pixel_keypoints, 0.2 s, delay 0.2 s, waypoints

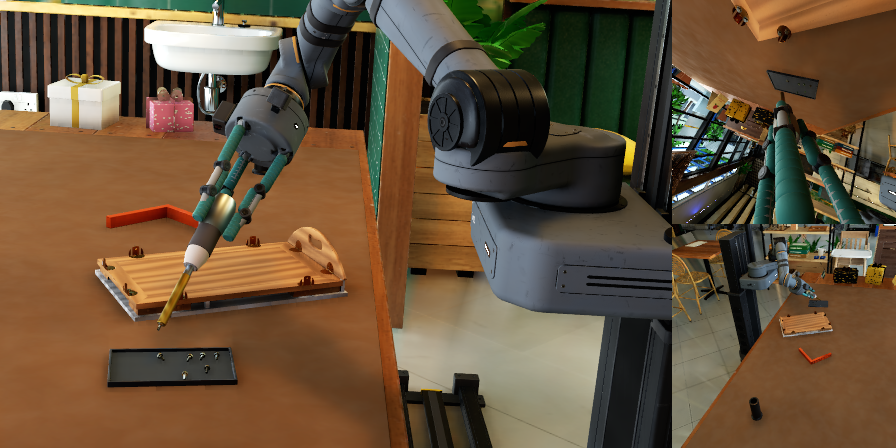R -156 -1 1347, -37 77 -52, 46 64 62, 37. Base. Camera 528, 6 -96 -28

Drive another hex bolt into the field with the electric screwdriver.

R432321496392429517411451512 B500500500
